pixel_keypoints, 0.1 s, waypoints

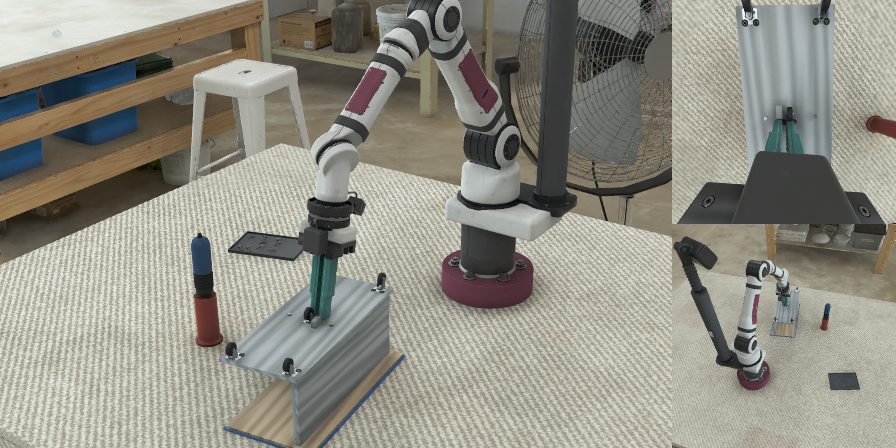R -24 132 1537, -9 96 26, -81 -23 55, 6. Camera 887, -3 -91 -41

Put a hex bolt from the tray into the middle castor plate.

R492517499489630501479623500
